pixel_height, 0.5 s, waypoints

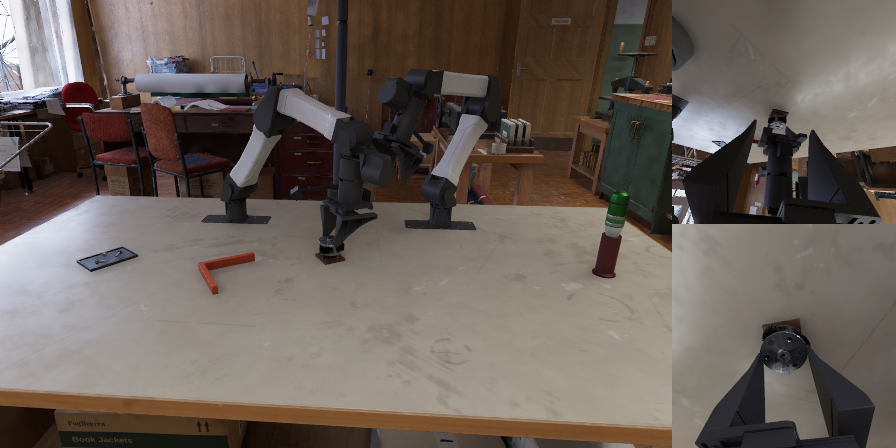R -12 421 1046, -6 100 2, -47 -4 88, 56. L 153 307 1172, -38 88 -29, 58 -2 -82, 68. Camera 476, 0 35 94, 100 0 0

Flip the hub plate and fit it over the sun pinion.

R330237055500498501490 L395177169500500500501
